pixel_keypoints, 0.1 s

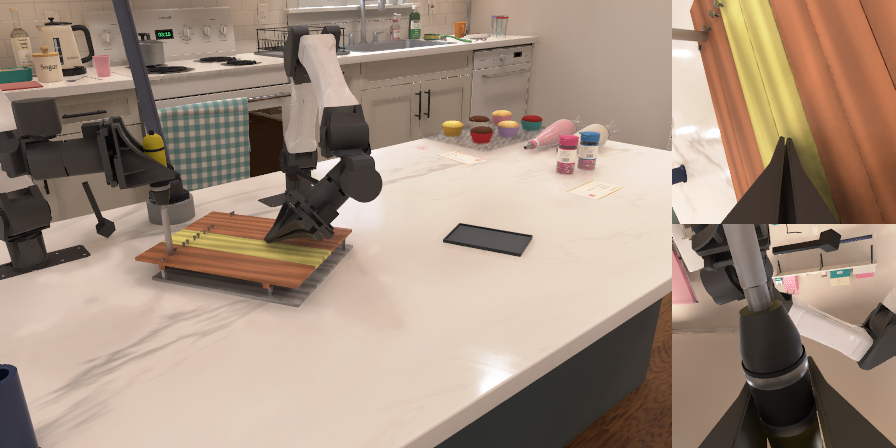R -278 -84 941, 96 -16 25, -29 -35 89, 32. L -117 23 1017, -71 71 -4, 59 63 50, 2. Camera 1209, -3 -93 -37

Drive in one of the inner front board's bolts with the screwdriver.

R254437500332427504331416495 L481447500
